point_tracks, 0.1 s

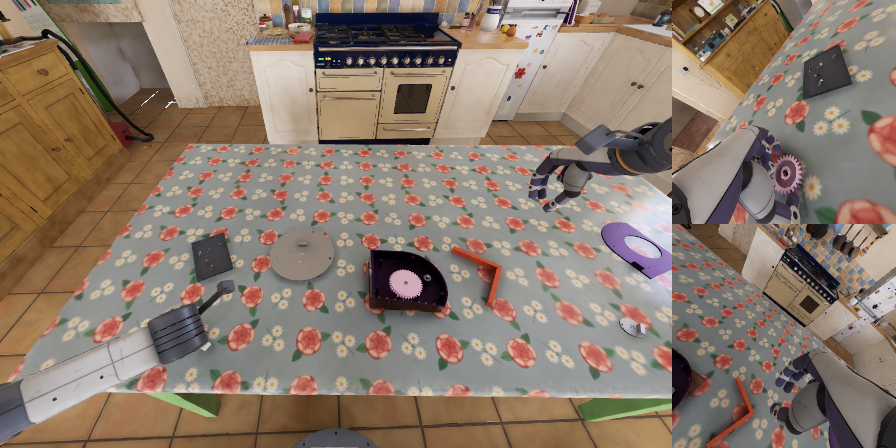R 400 -48 495, 0 69 73, 0 -73 69, 22, tips 15 28 124, 24 65 125, 6 65 125, -9 40 66, -21 39 59. L -328 254 599, 0 69 73, 84 40 -38, 38, tips 15 -10 114, 15 -83 116, 6 -43 74, -10 -40 66, -21 -39 59. Base. Camera 1378, 0 -69 -73
0: (588.2, 140.4, 0.408)
1: (549.6, 205.4, 0.481)
2: (537.6, 191.0, 0.510)
3: (0.015, 0.028, 0.124)
4: (0.024, 0.065, 0.125)
5: (0.006, 0.065, 0.125)
6: (-0.009, 0.040, 0.066)
7: (-0.021, 0.039, 0.059)
10: (169.5, 309.7, 0.512)
11: (201.7, 339.5, 0.588)
12: (186.0, 325.6, 0.610)
13: (0.015, -0.010, 0.114)
14: (0.015, -0.083, 0.116)
15: (0.006, -0.043, 0.074)
16: (-0.010, -0.040, 0.066)
17: (-0.021, -0.039, 0.059)
base: (0.000, 0.000, 0.000)

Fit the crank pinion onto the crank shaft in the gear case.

3: (0.015, 0.029, 0.124)
4: (0.024, 0.066, 0.125)
6: (-0.009, 0.040, 0.065)
7: (-0.021, 0.039, 0.060)
10: (170.4, 310.5, 0.515)
11: (202.1, 339.9, 0.592)
12: (186.9, 326.5, 0.613)
13: (0.015, -0.013, 0.113)
14: (0.015, -0.081, 0.116)
16: (-0.010, -0.040, 0.065)
